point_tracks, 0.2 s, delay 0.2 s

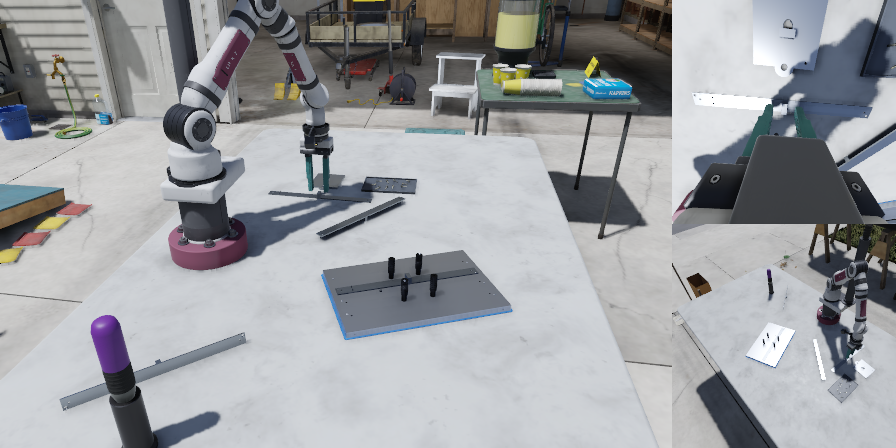R -47 -100 1416, 3 89 46, 97 9 -23, 31. Camera 1355, -3 -89 -46
0: (315.7, 143.3, 1.361)
1: (308.6, 185.1, 1.422)
2: (326.7, 186.6, 1.410)

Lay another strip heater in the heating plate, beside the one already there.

0: (315.8, 148.1, 1.367)
1: (310.4, 189.6, 1.427)
2: (325.2, 190.8, 1.417)
